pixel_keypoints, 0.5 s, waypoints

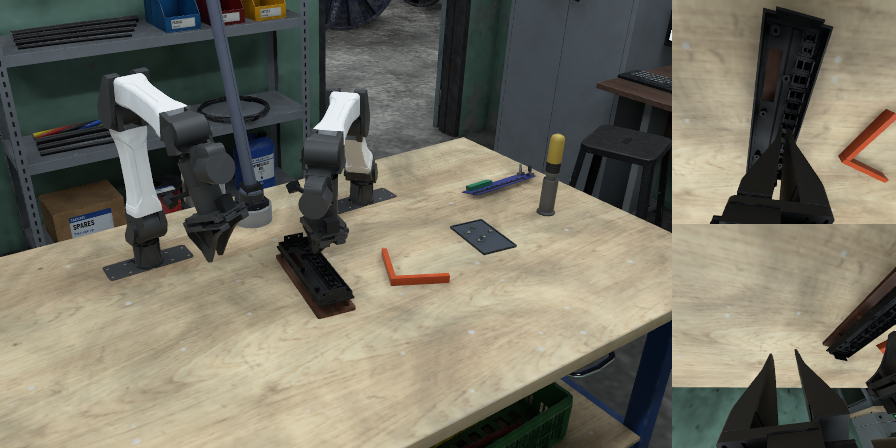R -240 58 1367, 31 91 28, 54 -41 74, 28. L -43 53 1518, 0 88 48, 91 -19 36, 6. Camera 853, 0 -88 -48

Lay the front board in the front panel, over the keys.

R355459500370549502385535498 L483454497496525499470533490
